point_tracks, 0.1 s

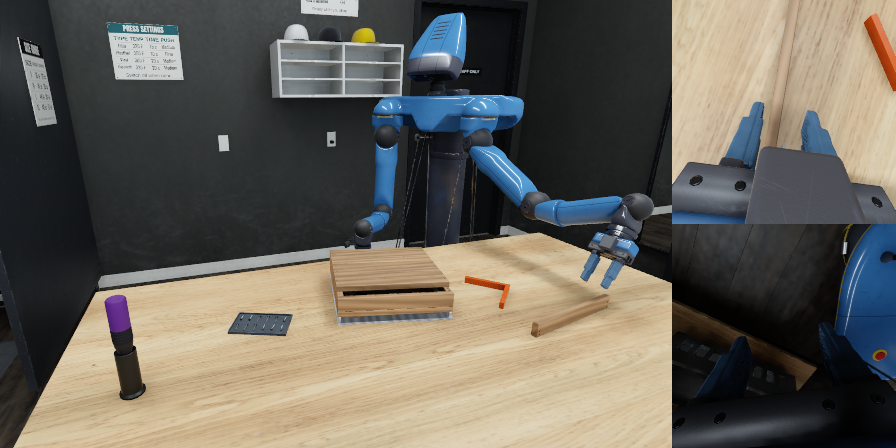R 113 231 1704, 0 95 30, 53 -25 81, 70. L 695 149 1061, -50 87 -1, -48 -26 84, 42. Base. Camera 1317, -1 -95 -30
0: (361.7, 250.6, 1.669)
1: (356.1, 280.5, 1.668)
2: (366.1, 272.9, 1.741)
10: (616.3, 239.6, 1.063)
11: (582.9, 274.3, 1.087)
12: (606.7, 283.1, 1.035)
base: (0.000, 0.000, 0.000)

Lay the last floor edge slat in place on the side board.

0: (361.7, 250.5, 1.669)
1: (356.1, 280.5, 1.668)
2: (366.1, 272.9, 1.741)
10: (611.9, 246.9, 1.051)
11: (578.4, 281.9, 1.075)
12: (602.2, 291.1, 1.023)
